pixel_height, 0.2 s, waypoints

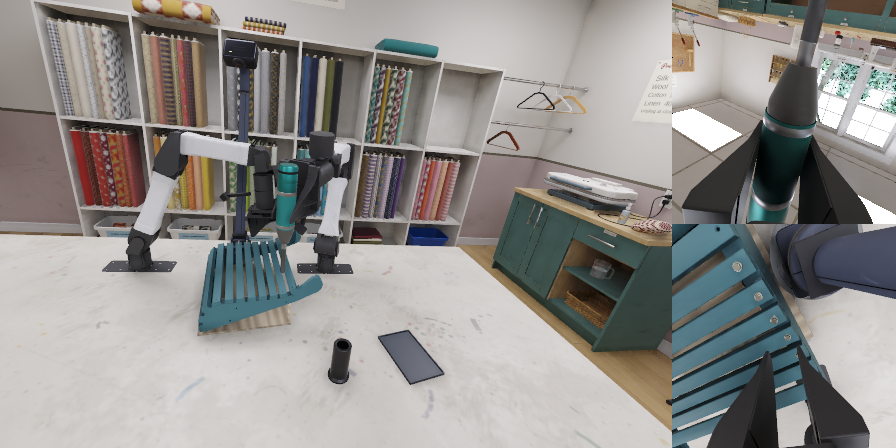R -227 421 908, 9 100 1, 0 -1 100, 24. L -80 219 558, -35 8 -93, 94 0 -35, 37. Camera 556, 4 37 93, 99 -11 0

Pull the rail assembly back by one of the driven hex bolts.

R253231135500500500500 L283216336500500500490
